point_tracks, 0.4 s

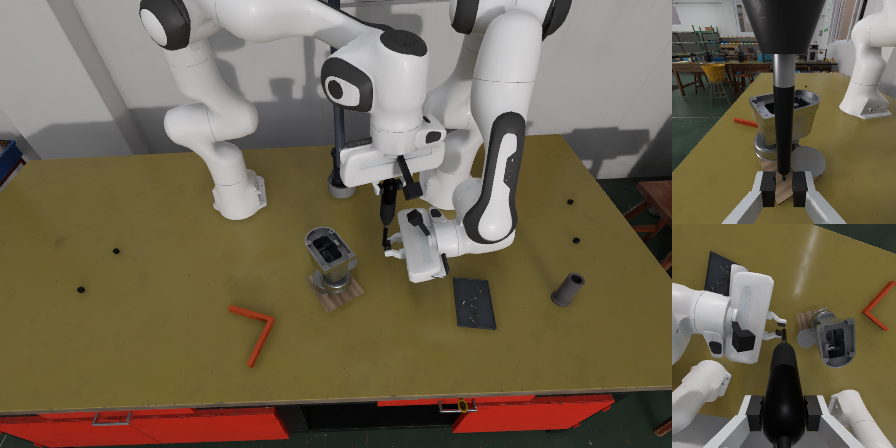R 109 -78 734, 4 67 74, -96 23 -16, 33. L 129 56 882, -98 14 12, -2 -74 67, 14. Camera 884, -4 -67 -74
0: (393.6, 134.5, 0.645)
1: (400.9, 182.0, 0.738)
2: (376.6, 187.6, 0.729)
10: (437.9, 239.2, 0.867)
11: (387.1, 240.7, 0.893)
12: (388.8, 251.5, 0.870)

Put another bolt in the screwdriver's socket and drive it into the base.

0: (392.2, 124.1, 0.631)
1: (397.5, 174.4, 0.723)
2: (377.5, 178.9, 0.716)
10: (449.3, 237.6, 0.860)
11: (398.0, 240.7, 0.892)
12: (399.8, 250.4, 0.866)
